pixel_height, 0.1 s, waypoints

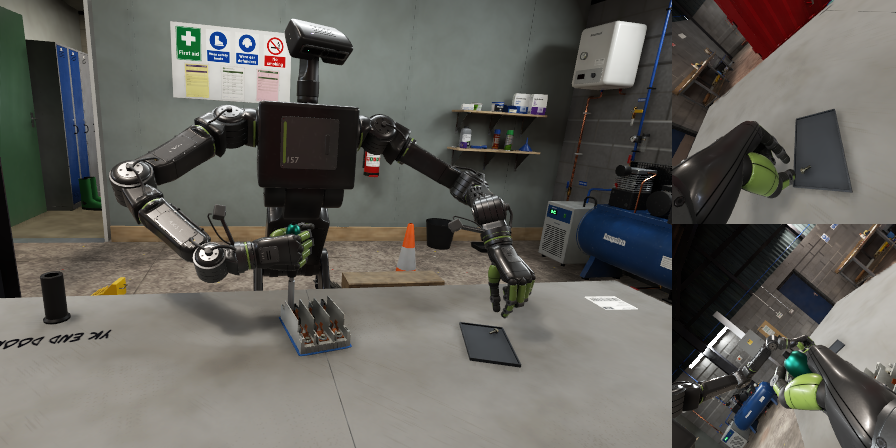R -43 251 867, 57 -9 81, 80 -14 -58, 0, tips 35 64 103, 20 38 68, 6 37 68, -9 33 63, -22 31 61. L 384 379 800, 0 100 -1, -31 1 95, 2, tips 15 -34 124, 16 -60 126, 6 -44 74, -10 -40 66, -21 -39 60. Base. Camera 441, 2 25 97, 100 -6 0

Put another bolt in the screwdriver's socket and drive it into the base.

R309237179501499500500t499501500i502509490m500508487r499511491l500510488 L500308061500500501501t500500500i500499500m500500500r500500501l500500500 B500499500
